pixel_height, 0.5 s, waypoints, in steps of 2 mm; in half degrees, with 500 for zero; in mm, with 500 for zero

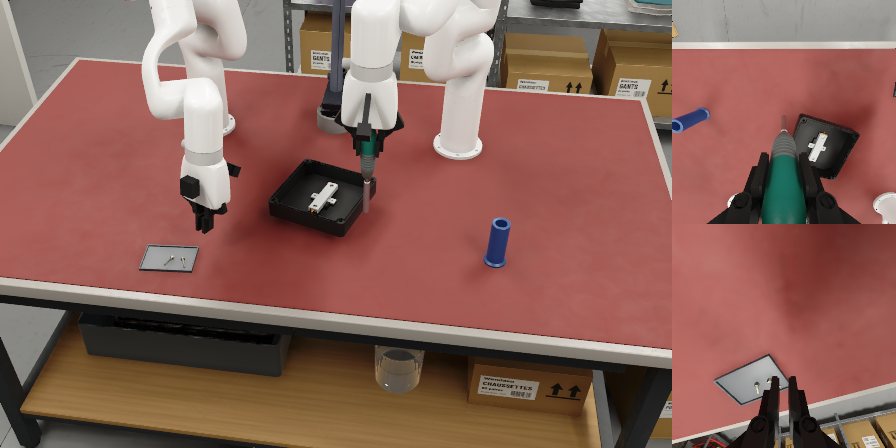R -279 1019 1223, -9 99 -13, 85 1 -53, 9. L 62 808 1201, 0 100 0, -99 0 15, 30. Camera 1869, 0 64 76, 100 0 0

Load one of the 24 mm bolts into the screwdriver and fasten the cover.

R163239414495504503501 L368141531500500500470
